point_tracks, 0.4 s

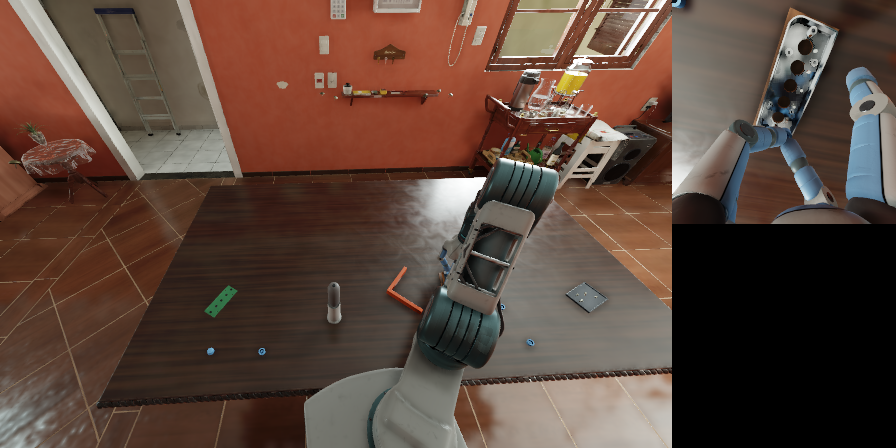R 411 161 895, 0 71 71, -87 -35 35, 0, tips 0 -9 156, 97 0 156, 0 8 156, -97 0 155. Base. Head -11 44. Camera 807, 0 -72 -70
0: (461.8, 246.6, 0.811)
1: (452.7, 269.3, 0.892)
2: (447.0, 267.0, 0.899)
3: (0.000, -0.009, 0.156)
4: (0.097, 0.000, 0.156)
5: (0.000, 0.008, 0.156)
6: (-0.097, 0.000, 0.155)
base: (0.000, 0.000, 0.000)
head: (-0.187, 0.771)

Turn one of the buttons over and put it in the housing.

0: (466.4, 249.9, 0.807)
1: (456.9, 272.4, 0.888)
2: (451.1, 270.2, 0.895)
3: (0.000, -0.005, 0.154)
4: (0.098, 0.000, 0.156)
5: (0.000, 0.001, 0.152)
6: (-0.097, 0.000, 0.156)
